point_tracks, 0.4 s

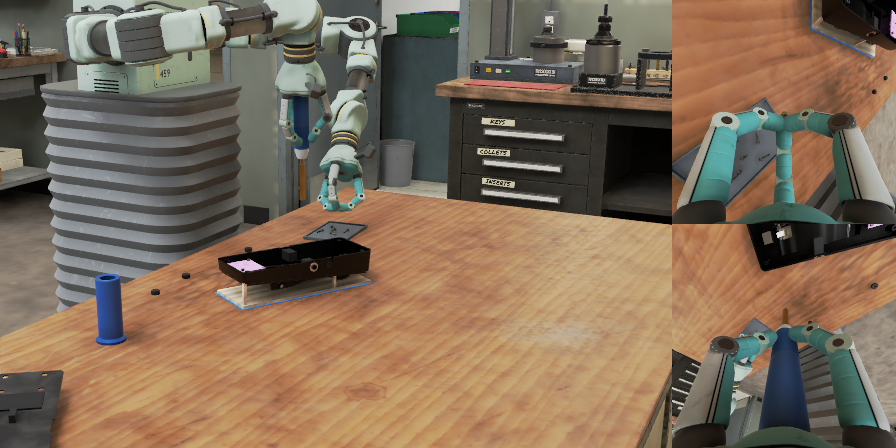R -64 -169 1850, 2 90 43, -98 -6 16, 22, tips 0 -17 145, 18 4 145, -16 15 145. L 1 -31 2090, -11 90 -43, -29 -44 -85, 0, tips 0 7 133, 7 -4 133, -6 -4 132. Base. Camera 576, 0 -97 -26
0: (299.4, 74.1, 1.799)
1: (312.3, 135.3, 1.847)
2: (290.7, 134.3, 1.853)
3: (0.000, -0.017, 0.145)
4: (0.018, 0.004, 0.145)
5: (-0.016, 0.015, 0.145)
10: (341.1, 160.5, 2.141)
11: (334.0, 206.6, 2.081)
12: (336.6, 210.8, 2.098)
13: (0.000, 0.007, 0.133)
14: (0.007, -0.004, 0.133)
15: (-0.006, -0.004, 0.132)
base: (0.000, 0.000, 0.000)

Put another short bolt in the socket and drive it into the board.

0: (313.8, 71.5, 1.839)
1: (322.4, 130.7, 1.891)
2: (310.4, 128.5, 1.902)
3: (0.001, 0.007, 0.130)
4: (-0.015, -0.009, 0.122)
5: (0.013, -0.007, 0.123)
10: (338.0, 164.6, 2.130)
11: (329.2, 204.9, 2.053)
12: (334.6, 210.0, 2.065)
13: (0.000, 0.002, 0.131)
14: (0.001, 0.002, 0.128)
15: (-0.002, -0.001, 0.129)
